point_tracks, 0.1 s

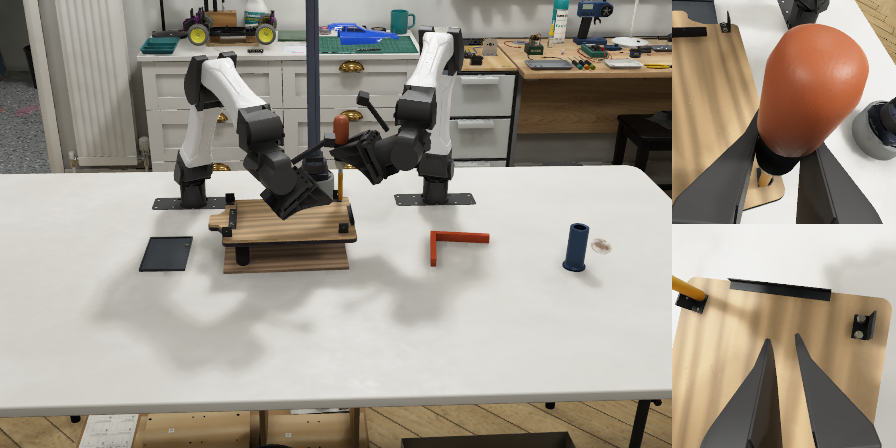R -21 -55 1675, 54 54 64, 42 49 -76, 16. L 2 -163 1742, -84 28 46, 31 -45 84, 29. Camera 835, 0 -90 -44
0: (292.0, 162.9, 1.598)
1: (321.7, 192.6, 1.689)
2: (328.7, 200.7, 1.661)
10: (384.2, 129.9, 1.687)
11: (339.6, 143.9, 1.762)
12: (332.6, 152.4, 1.721)

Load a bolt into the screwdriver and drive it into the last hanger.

0: (292.0, 162.9, 1.598)
1: (321.6, 192.5, 1.689)
2: (328.7, 200.7, 1.661)
10: (384.2, 130.1, 1.687)
11: (338.8, 144.9, 1.758)
12: (333.3, 151.6, 1.726)
